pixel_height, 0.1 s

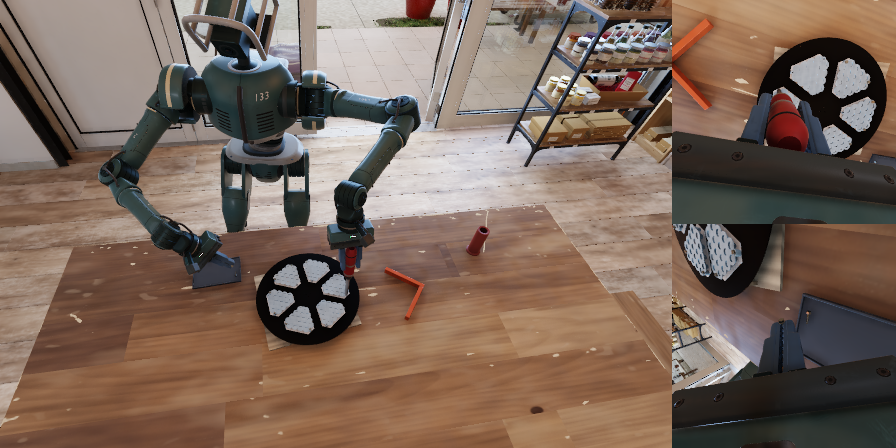R -291 912 629, 62 78 13, -64 59 -49, 2. L 68 784 547, 6 96 -26, -98 0 -22, 30. Base. Camera 983, 3 75 66, 100 -4 0

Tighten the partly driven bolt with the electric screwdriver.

R229261076485480479498 L349264194501500500470 B500500500
